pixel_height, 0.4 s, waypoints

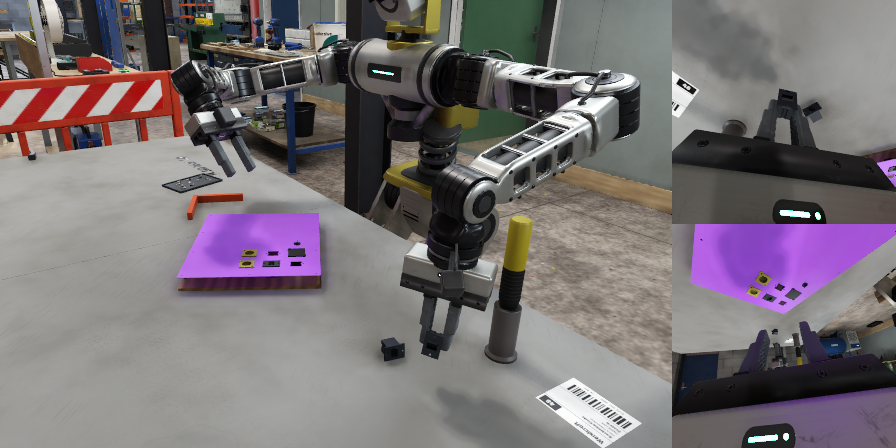R -192 294 981, 50 76 -42, 61 4 79, 43. L 138 413 582, -8 100 3, -90 -8 43, 18. Base. Camera 485, 0 39 92, 100 0 0

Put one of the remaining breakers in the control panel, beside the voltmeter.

R234166199513489511500 L374289091504549521491 B500500500
